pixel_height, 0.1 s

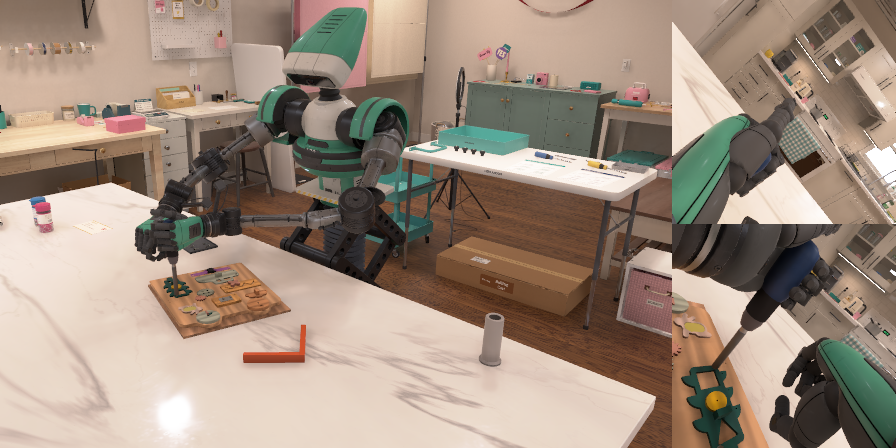R -465 626 1436, -10 94 -33, -27 -35 -90, 3, tips 17 34 106, 18 60 108, 6 43 74, -10 40 66, -22 39 59. L -462 502 1377, -100 -2 3, 3 2 100, 0, tips 66 -95 79, 21 -39 76, 5 -38 75, -11 -33 71, -28 -42 73. Base. Camera 713, 1 34 94, 100 -2 0

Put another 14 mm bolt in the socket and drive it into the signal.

R154262086500500500499t500500500i500500500m500500499r500500500l500500500 L145227204500500501500t498500500i500499495m500498493r500498495l500500498
